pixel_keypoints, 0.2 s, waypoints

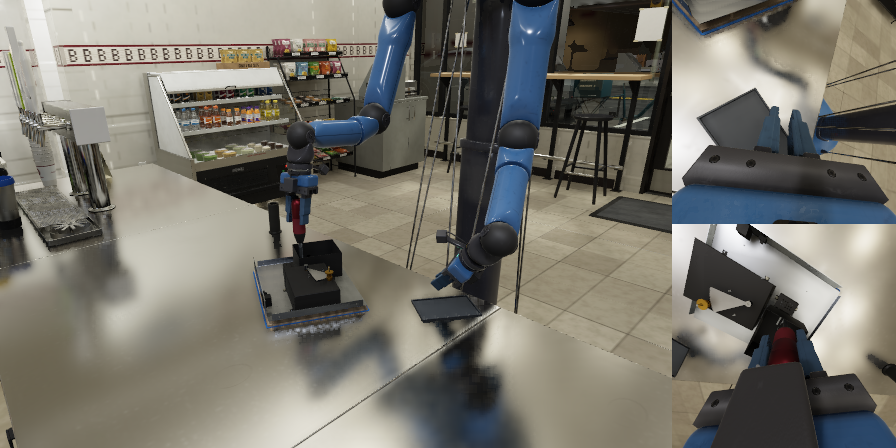R -105 -14 1237, -6 97 22, -82 -17 54, 36. L 261 143 1138, -38 49 78, 58 -53 62, 16. Base. Camera 597, -3 -94 -35

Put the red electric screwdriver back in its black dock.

R463424499464491508458489492 L631553500605577500599590500 B500500500
